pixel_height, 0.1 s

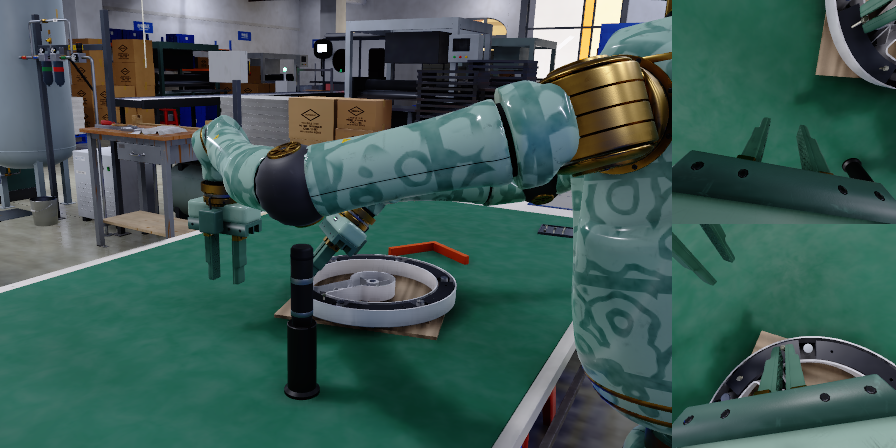R -45 353 1013, -63 77 -14, -23 0 97, 6. L -174 320 909, 0 100 -1, 90 -1 -44, 38. Base. Camera 417, 0 25 97, 100 -1 0

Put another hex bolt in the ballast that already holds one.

R308273061500500500494 L226272097
